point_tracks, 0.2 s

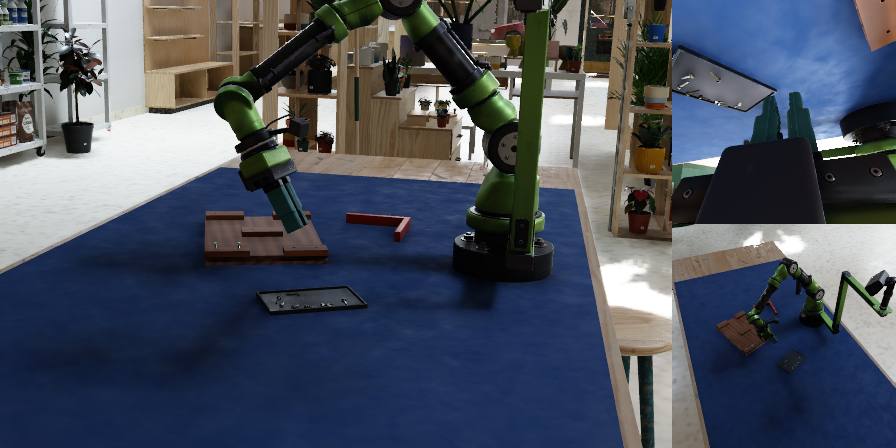R -66 -3 1466, 44 90 5, 33 -21 92, 12. Camera 434, 2 -97 -23
0: (261.2, 154.0, 1.460)
1: (290.5, 223.3, 1.451)
2: (297.8, 219.2, 1.481)

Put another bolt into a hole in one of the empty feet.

0: (269.5, 163.2, 1.466)
1: (299.2, 230.0, 1.438)
2: (310.4, 226.3, 1.464)
